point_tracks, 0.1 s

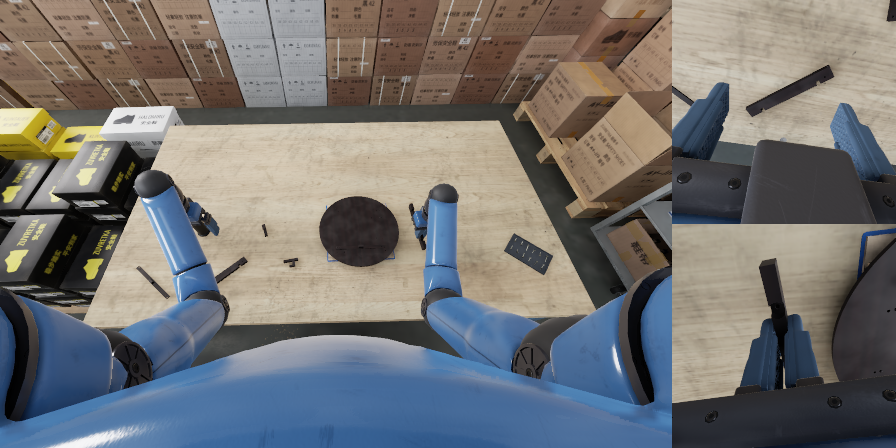R 303 34 919, 0 50 87, -99 10 -6, 10. L -426 20 795, 0 49 87, 100 -2 1, 94. Base. Camera 894, 0 -50 -87
0: (430.3, 214.9, 0.815)
1: (423.4, 232.1, 0.920)
2: (415.4, 232.9, 0.918)
10: (177.4, 208.6, 0.691)
11: (216.5, 229.2, 0.796)
12: (179.6, 229.8, 0.795)
base: (0.000, 0.000, 0.000)

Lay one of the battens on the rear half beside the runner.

0: (419.3, 217.3, 0.811)
1: (412.0, 233.7, 0.917)
2: (407.3, 235.8, 0.912)
10: (177.4, 208.7, 0.691)
11: (216.5, 229.3, 0.796)
12: (179.6, 229.9, 0.795)
